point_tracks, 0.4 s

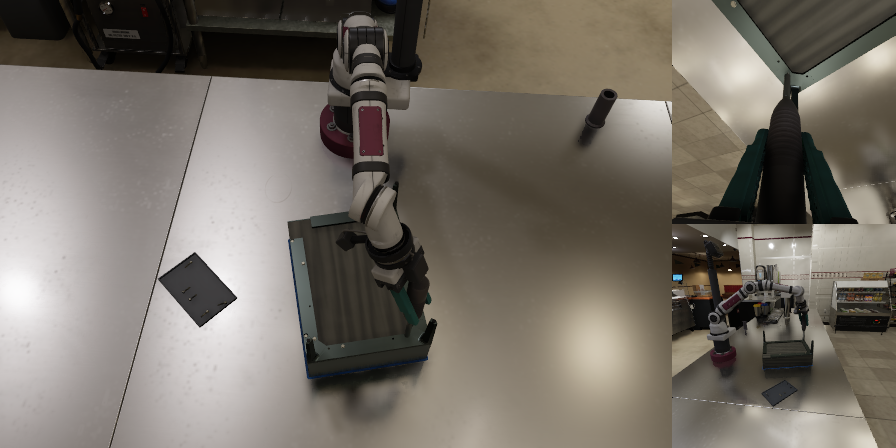R 135 136 963, 35 67 65, 54 -71 45, 32. Camera 1108, 0 -54 -84
0: (396.7, 260.2, 0.885)
1: (409.6, 319.1, 0.951)
2: (424.9, 294.2, 0.975)

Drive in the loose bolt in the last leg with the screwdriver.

0: (397.0, 261.4, 0.888)
1: (414.2, 312.3, 0.962)
2: (420.0, 302.8, 0.971)
